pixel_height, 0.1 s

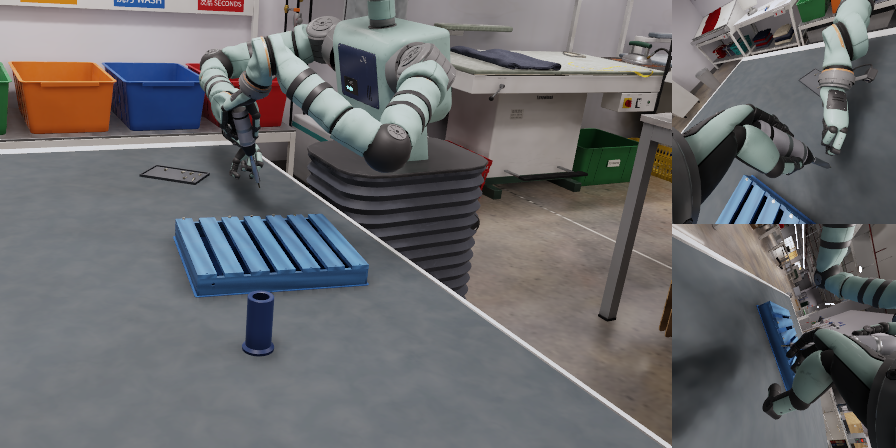R -165 499 1595, -10 89 -44, 63 -29 -72, 28, tips 13 11 91, 13 67 91, 5 37 62. L -160 375 1523, 22 94 27, 95 -15 -27, 26, tips 12 -18 104, 19 -55 106, 5 -57 105. Base. Camera 567, 3 35 94, 100 -9 0

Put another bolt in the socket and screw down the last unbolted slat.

R248177075503508485501t500500500i500500500m500500500 L257133194498517506485t503475492i499514496m500512495 B500500500
